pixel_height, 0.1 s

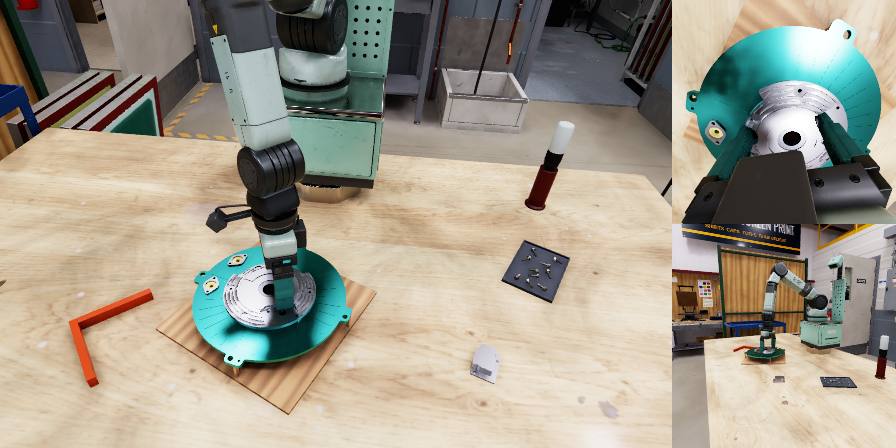R -80 536 510, 0 100 -4, 27 -4 -96, 90. Camera 600, 2 62 78, 100 -3 0

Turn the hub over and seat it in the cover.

R278281064500500500488
